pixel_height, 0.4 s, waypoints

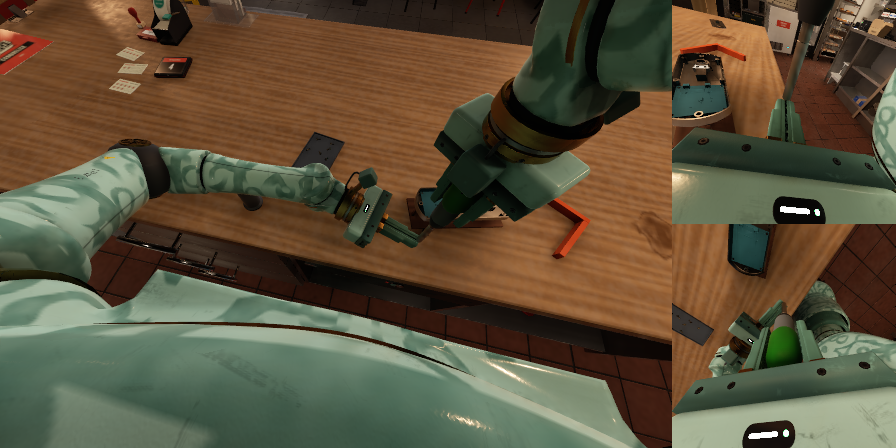R 156 263 146, 0 100 0, 53 0 -85, 35. L 145 406 151, 88 20 -43, -44 0 -90, 1. Base. Camera 490, 0 91 41, 100 0 0

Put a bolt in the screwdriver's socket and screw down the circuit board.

R451205227499453500490 L410239084500500500499 B500500500
